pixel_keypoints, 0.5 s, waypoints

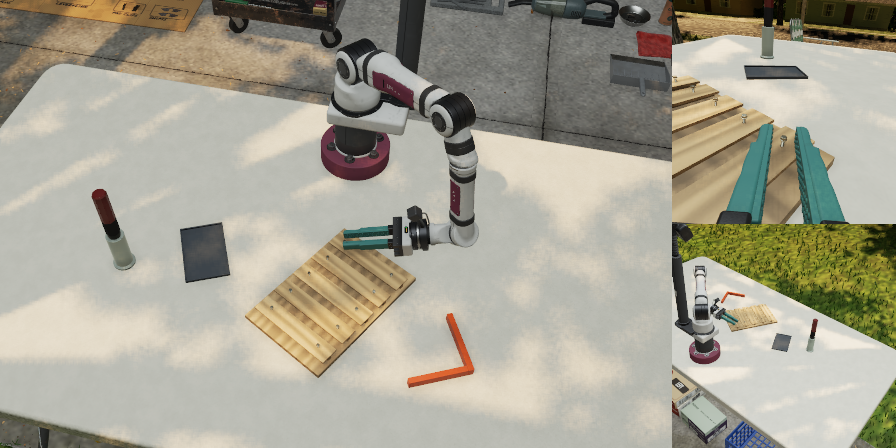R 28 34 1526, -98 7 17, 6 -76 64, 20. Camera 1241, 1 -63 -77

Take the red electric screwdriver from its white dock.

R566516500511531501512513499
